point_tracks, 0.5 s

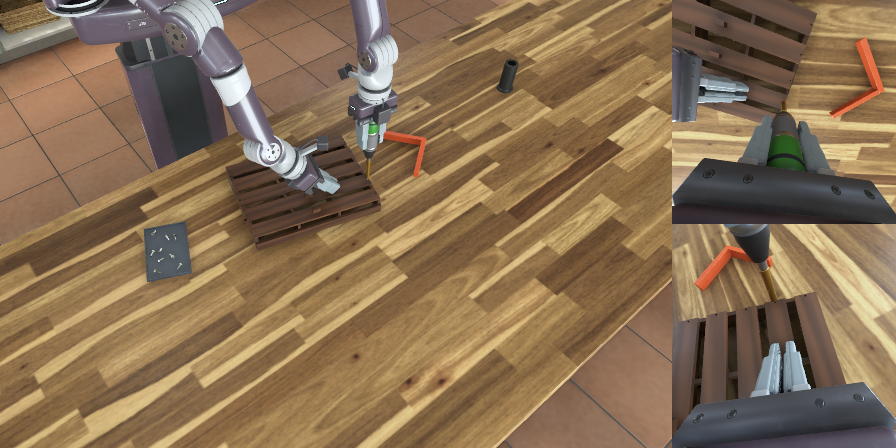R -11 -92 1316, 63 29 73, 35 72 -59, 8. L 76 -192 1256, -2 63 78, 86 -39 33, 33. Base. Camera 1022, 1 -63 -77
0: (296.0, 165.5, 1.229)
1: (328.3, 179.9, 1.325)
2: (332.5, 188.0, 1.308)
10: (372.5, 94.7, 1.163)
11: (378.7, 133.7, 1.265)
12: (358.9, 141.8, 1.247)
base: (0.000, 0.000, 0.000)

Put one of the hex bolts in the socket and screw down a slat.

0: (295.7, 166.5, 1.234)
1: (327.6, 180.7, 1.330)
2: (331.9, 189.2, 1.313)
10: (373.2, 95.2, 1.159)
11: (373.6, 136.6, 1.257)
12: (365.6, 139.9, 1.249)
